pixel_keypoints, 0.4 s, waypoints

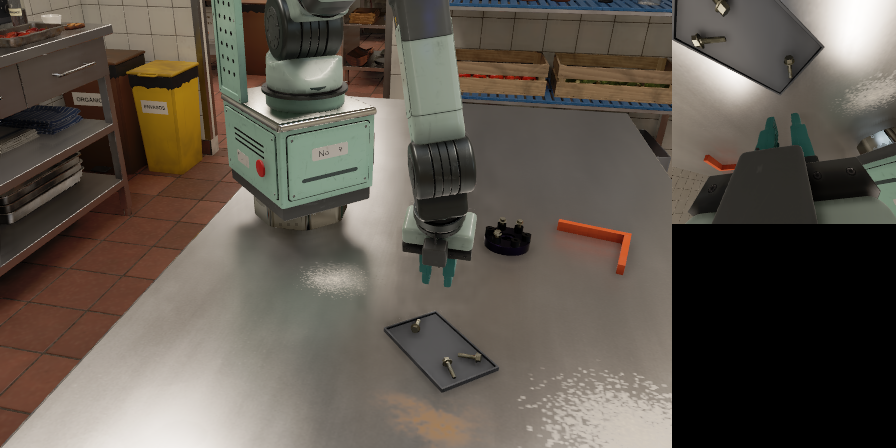R 153 75 901, 11 65 75, -96 -13 25, 21. Camera 1318, 0 -89 -46

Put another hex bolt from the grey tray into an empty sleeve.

R576562450594619469566612470
